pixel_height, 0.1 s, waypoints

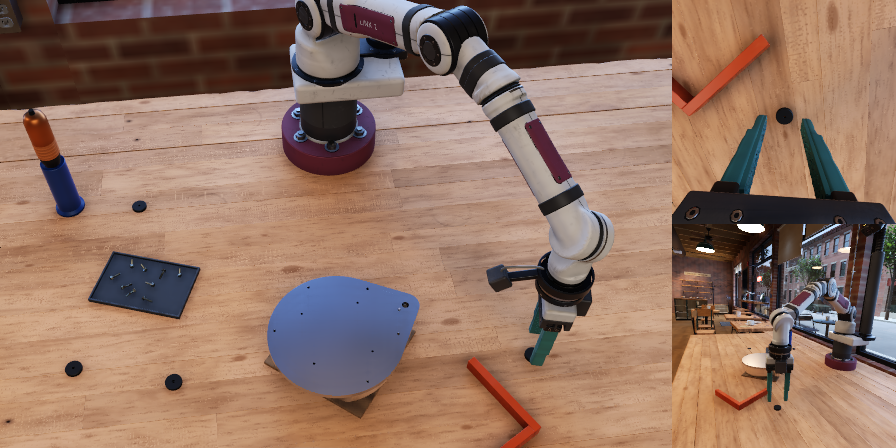R 287 914 545, 0 100 1, 14 -1 99, 40. Camera 954, 0 77 64, 100 0 0

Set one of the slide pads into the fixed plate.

R536342038500500501496
